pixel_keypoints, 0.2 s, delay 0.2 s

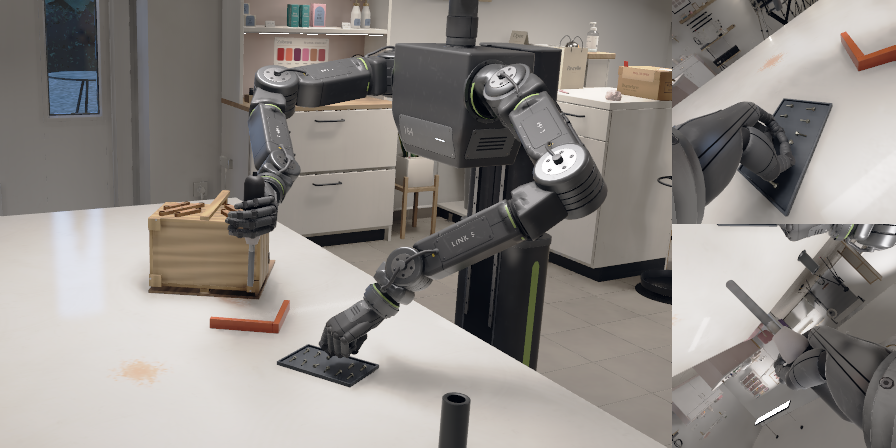R -174 4 1448, -73 25 -64, 67 42 -61, 0, tips 15 42 100, 19 46 103, 4 33 100, -11 40 103, -22 39 91. L 8 230 1494, -12 88 45, 93 -5 35, 0, tips 15 -34 90, 16 -45 91, 5 -38 53, -9 -36 47, -18 -35 43. Base. Camera 622, 4 -97 -26

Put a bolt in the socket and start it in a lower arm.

R450476500392498500399506500t507513494i497482490m500500500r500500500l501498499 L510592506t503483488i503515489m500500500r500499500l500501500 B500500500
